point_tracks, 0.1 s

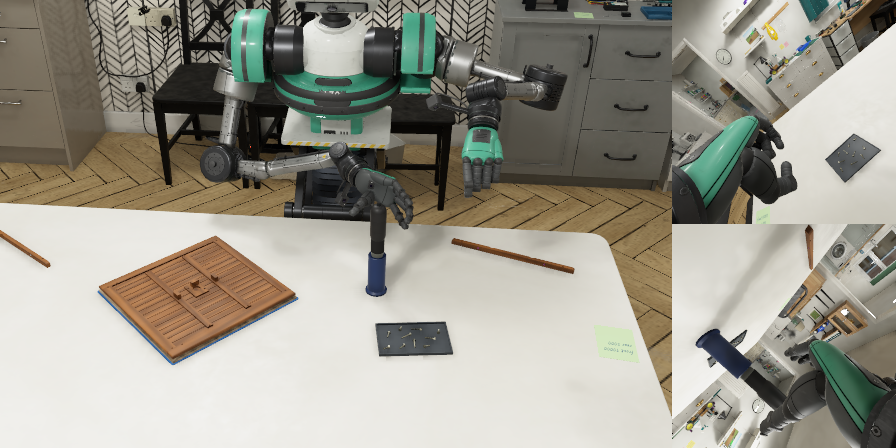R 96 -14 1667, -10 56 -82, 98 21 2, 96, tips 15 -12 123, 21 106 124, 4 106 126, -13 107 122, -28 104 103. L 259 -52 1479, -5 96 28, 18 -27 95, 10, tips 18 -29 106, 18 -65 108, 6 -44 74, -10 -40 66, -21 -39 59. Base. Camera 1027, 0 -85 -53
0: (381.6, 187.8, 1.765)
1: (352.9, 210.9, 1.665)
2: (404.4, 222.1, 1.668)
3: (0.015, -0.012, 0.123)
4: (0.021, 0.106, 0.124)
5: (0.004, 0.106, 0.126)
6: (-0.013, 0.107, 0.122)
7: (-0.028, 0.104, 0.103)
10: (473.7, 135.3, 1.446)
11: (467.7, 194.5, 1.494)
12: (467.6, 198.2, 1.465)
13: (0.018, -0.029, 0.106)
14: (0.018, -0.065, 0.108)
15: (0.006, -0.044, 0.074)
16: (-0.010, -0.040, 0.066)
17: (-0.021, -0.039, 0.059)
base: (0.000, 0.000, 0.000)

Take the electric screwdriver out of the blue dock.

0: (381.5, 188.3, 1.762)
1: (352.7, 211.5, 1.663)
2: (404.3, 222.8, 1.665)
6: (-0.013, 0.106, 0.122)
7: (-0.028, 0.105, 0.102)
10: (473.6, 135.3, 1.446)
11: (467.7, 194.5, 1.494)
12: (467.5, 198.1, 1.465)
13: (0.018, -0.028, 0.106)
